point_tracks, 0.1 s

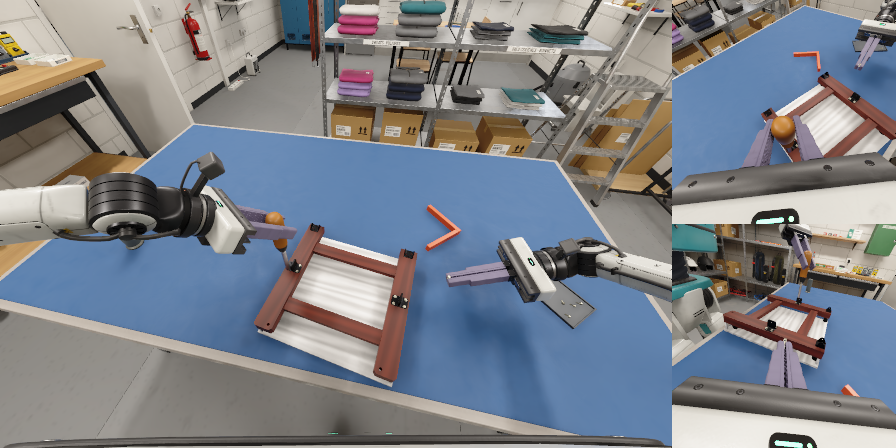R 266 126 549, -94 22 25, -1 -75 66, 2. L -109 6 501, 54 11 83, 66 57 -50, 35. Base. Camera 588, 0 -66 -75
0: (510.8, 269.2, 0.519)
1: (453.2, 282.9, 0.542)
2: (450.1, 274.2, 0.556)
10: (230.4, 218.5, 0.401)
11: (289.9, 233.5, 0.487)
12: (275.5, 218.4, 0.514)
base: (0.000, 0.000, 0.000)

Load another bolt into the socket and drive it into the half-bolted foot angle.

0: (508.9, 269.2, 0.519)
1: (451.3, 282.2, 0.542)
2: (448.5, 274.3, 0.555)
10: (231.1, 220.2, 0.404)
11: (285.1, 230.0, 0.500)
12: (279.9, 224.5, 0.509)
